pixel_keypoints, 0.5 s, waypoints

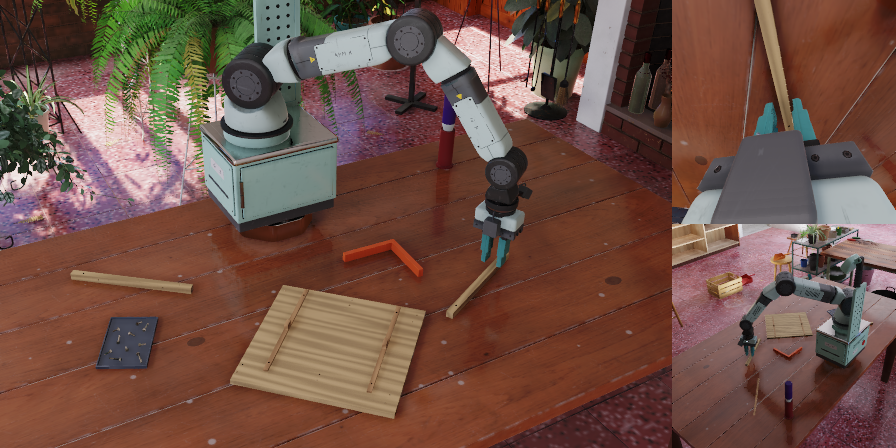R 348 73 1811, -2 85 53, -82 -31 48, 26. Camera 1068, 2 -84 -54

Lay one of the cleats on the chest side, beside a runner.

R657491498660566499641555499
